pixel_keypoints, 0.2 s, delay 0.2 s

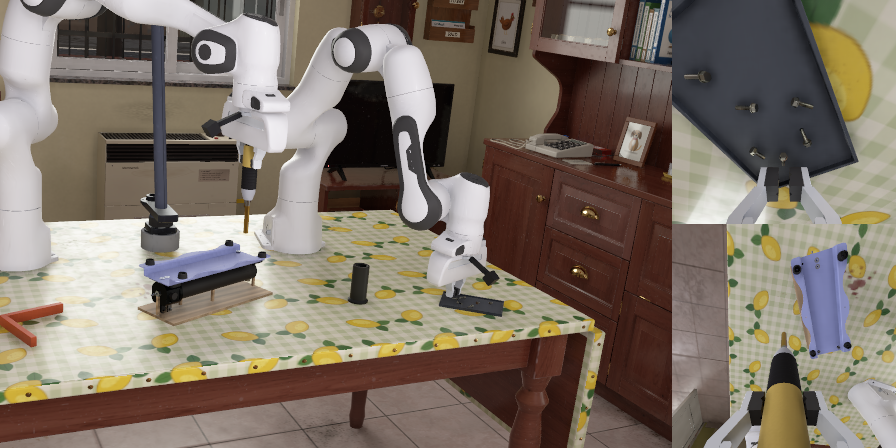R -174 -130 1712, -10 96 26, -59 -27 76, 31. L 283 161 2033, -13 95 30, -67 14 -73, 8. Camera 699, 9 -96 -27

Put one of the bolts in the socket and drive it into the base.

R418314500416404507412401493 L623533501611605500619600502
